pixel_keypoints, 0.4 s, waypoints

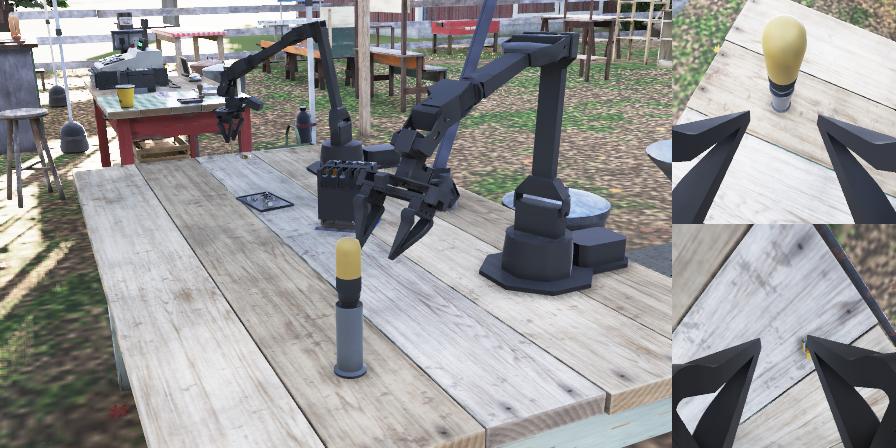R -344 -281 2312, -1 94 33, 30 -31 90, 42. L 61 33 1014, -37 93 -7, -68 -22 70, 61. Camera 525, -2 -95 -31

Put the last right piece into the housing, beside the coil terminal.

R404318512399374513410368511 L572418499523522499561542502
